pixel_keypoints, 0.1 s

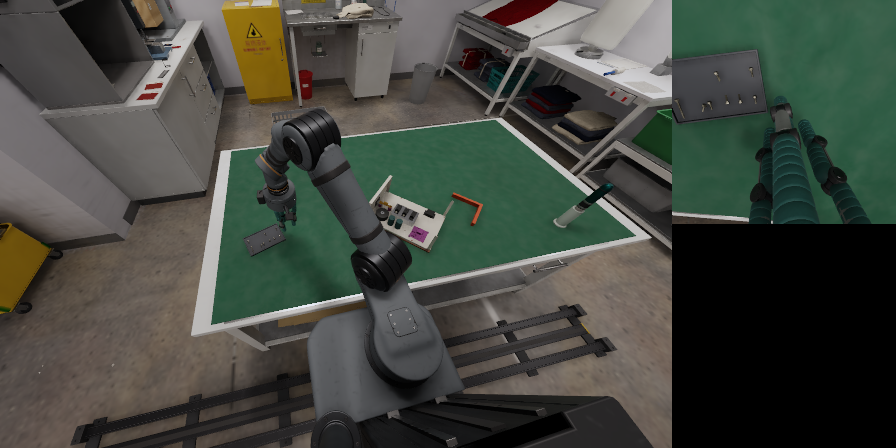R -189 -3 863, -5 55 83, 37 -77 53, 34. Base. Camera 770, 0 -60 -80

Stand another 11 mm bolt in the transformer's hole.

R434474521436509520443493519
